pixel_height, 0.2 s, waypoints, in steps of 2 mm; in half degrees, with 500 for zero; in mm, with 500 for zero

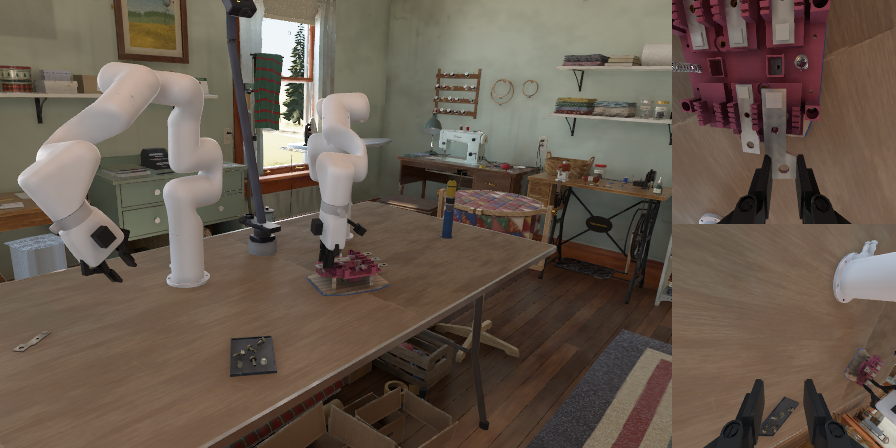R -481 416 1037, 37 85 37, 41 -51 75, 40. L -10 473 1300, -11 98 17, 39 20 -90, 23. Camera 1345, 1 28 96, 100 -3 0

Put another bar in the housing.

R050290442493582550500 L326259431503500498486
